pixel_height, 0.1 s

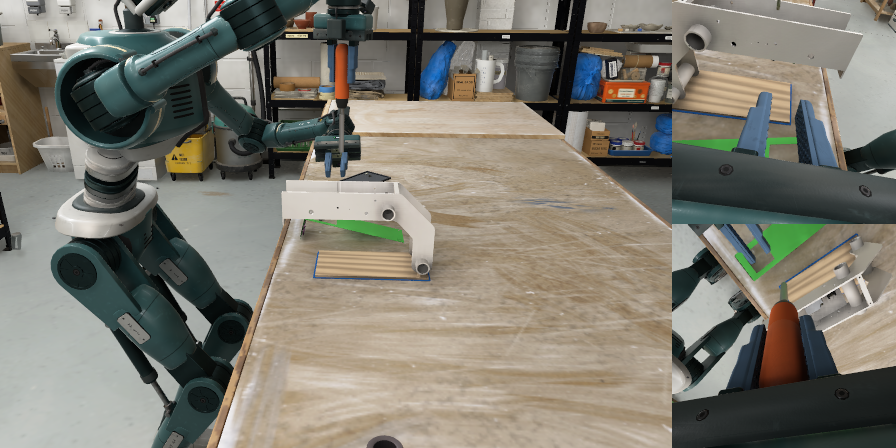R 14 177 1200, -1 100 0, 92 1 -40, 29. L 0 402 1266, -6 31 -95, -99 7 8, 23. Base. Camera 560, 0 39 92, 100 0 0

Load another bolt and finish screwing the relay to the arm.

R350073392500535499471 L338172150517513483536 B500500500
